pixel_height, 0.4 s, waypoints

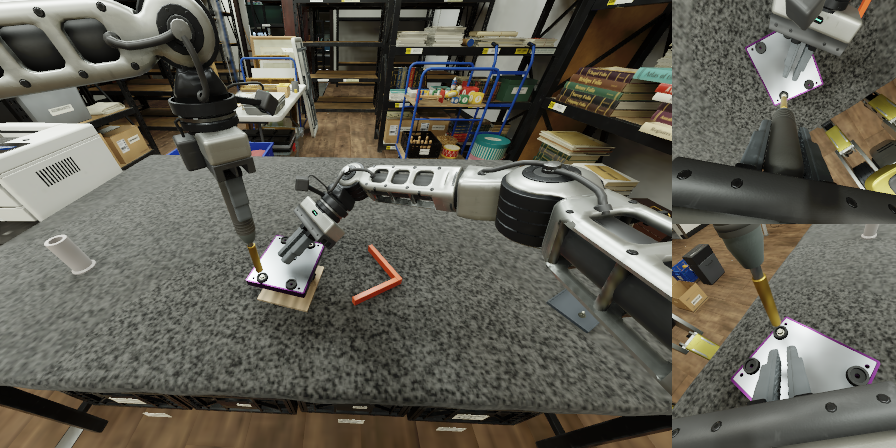R -103 354 326, -69 59 -42, -52 0 85, 9. L -151 205 292, 0 100 0, 61 0 -79, 32. Base. Camera 470, 0 64 77, 100 0 0

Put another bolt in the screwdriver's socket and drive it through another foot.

R353262107514498481501 L238205266500500500469 B500500500
